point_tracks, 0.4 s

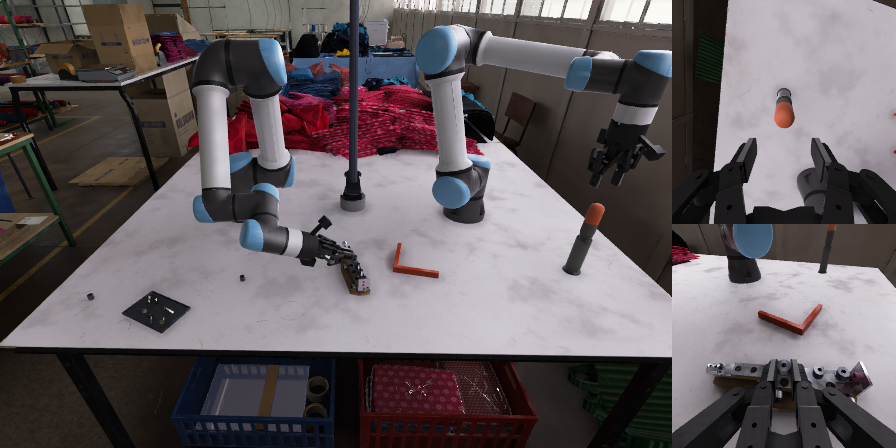R 24 84 1036, 86 20 46, 32 49 -81, 15. L 697 -116 926, 1 86 52, -97 13 -19, 60. Camera 686, -1 -85 -52
0: (305.8, 245.0, 0.981)
1: (341.4, 248.9, 1.050)
2: (345.4, 255.6, 1.022)
10: (624.7, 132.0, 0.864)
11: (592.9, 179.7, 0.918)
12: (618.8, 176.4, 0.934)

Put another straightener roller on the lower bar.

0: (305.6, 245.7, 0.982)
1: (341.3, 249.9, 1.050)
2: (345.1, 256.2, 1.023)
10: (624.8, 132.0, 0.864)
11: (592.9, 179.7, 0.918)
12: (618.8, 176.4, 0.934)
